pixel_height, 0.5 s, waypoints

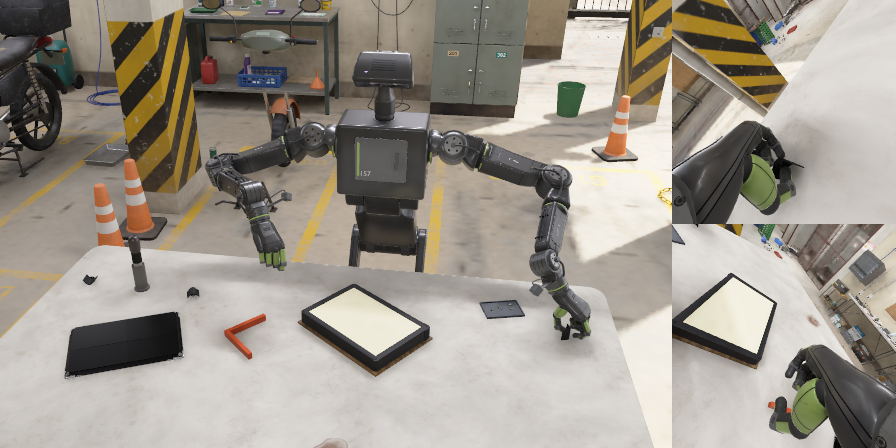R -184 993 1597, 0 100 0, 49 0 -87, 17, tips 17 24 106, 17 70 108, 6 44 74, -10 40 66, -21 39 59. L 641 1141 1458, 1 100 0, -80 0 60, 5, tips 17 -33 106, 18 -62 108, 6 -44 70, -10 -42 63, -21 -40 56. Base. Camera 1147, 0 47 88, 100 1 0

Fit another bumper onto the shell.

R275266154500500500499t500500500i500500500m500500500r500500500l500500499 L567331010500439500501t500500500i500501500m500500503r500502503l500500503 B500500500
